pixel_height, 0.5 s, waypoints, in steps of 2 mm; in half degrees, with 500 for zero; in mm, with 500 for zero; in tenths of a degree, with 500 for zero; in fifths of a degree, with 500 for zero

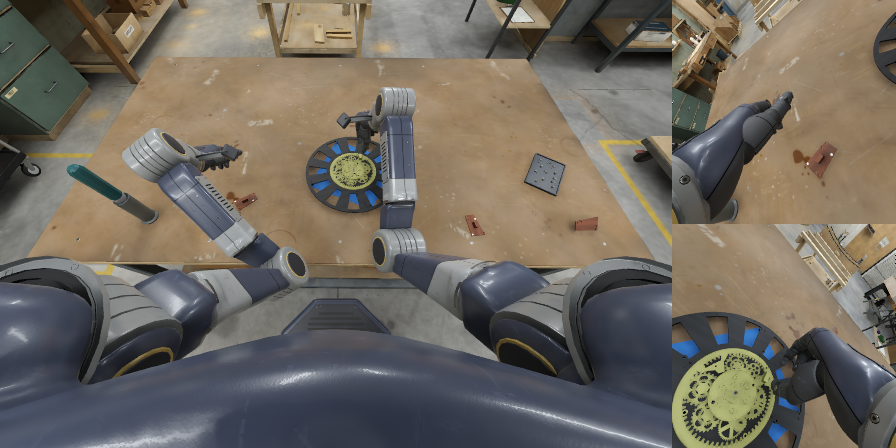R 81 516 531, 1 100 0, -24 1 97, 13, tips 15 27 124, 16 67 125, 6 44 74, -10 40 66, -21 39 59. L -299 489 378, 0 100 0, 17 0 -98, 0, tips 64 -96 80, 23 -81 105, 5 -84 111, -13 -78 106, -32 -68 91. Base. Head 0 64. Camera 1351, 0 90 44, 100 0 0

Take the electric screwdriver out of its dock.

R362143417500500500499t500500500i500500500m500499500r500500500l500500500 L225177431500500500500t500500500i499500500m500501500r500500500l500500500 B500526500
